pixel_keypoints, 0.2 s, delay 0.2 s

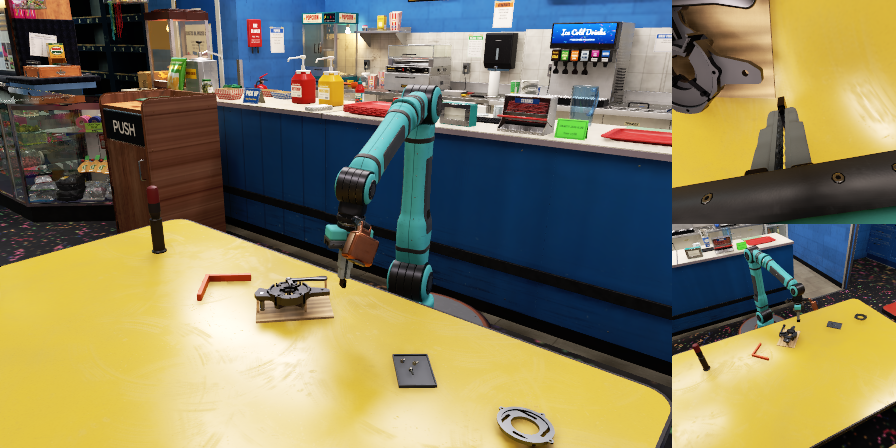R 20 124 1334, -12 96 27, 94 2 35, 5. Base. Camera 1424, 0 -95 -33

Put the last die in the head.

R483499519473560534478563524 B500500500
